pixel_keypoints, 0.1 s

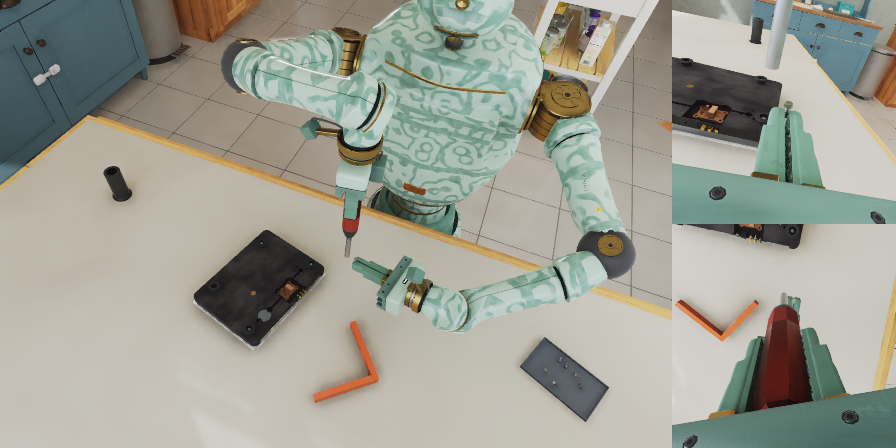R 30 -35 808, -5 63 77, 22 -75 62, 30. L 49 85 960, -83 -39 41, 56 -63 55, 2. Base. Camera 1671, 4 -63 -78

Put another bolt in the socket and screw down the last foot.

R535386511525474514530451506 L575597503528551504520565501 B500500500
